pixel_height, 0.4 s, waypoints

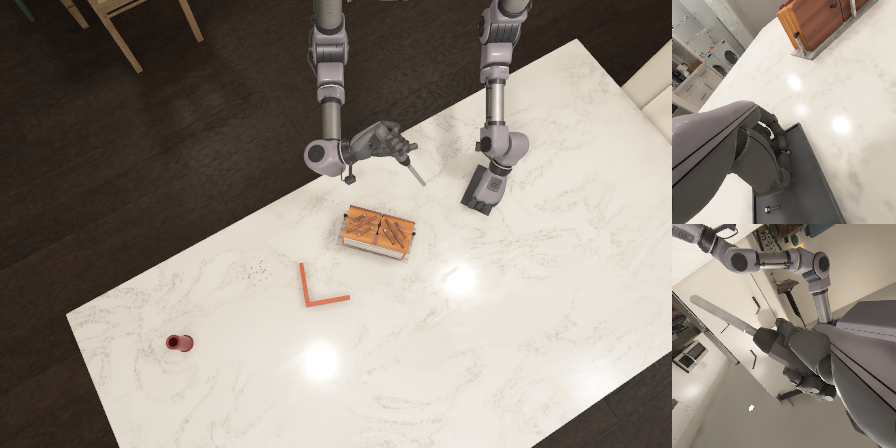R 167 940 451, 70 -47 -54, 61 -2 80, 0, tips 64 97 78, 20 33 76, 5 29 63, -10 28 60, -27 40 71. L 437 1358 491, 0 100 -1, 39 1 92, 0, tips 16 -36 107, 22 -56 109, 5 -44 74, -11 -41 66, -27 -38 59. Base. Camera 1358, 0 96 29, 100 0 0

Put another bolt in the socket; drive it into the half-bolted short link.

R410152419500500500500t501498502i500501496m500502496r500502497l500500499 L474198000500500500501t500495499i500504499m500500495r500500495l500500496 B500500500
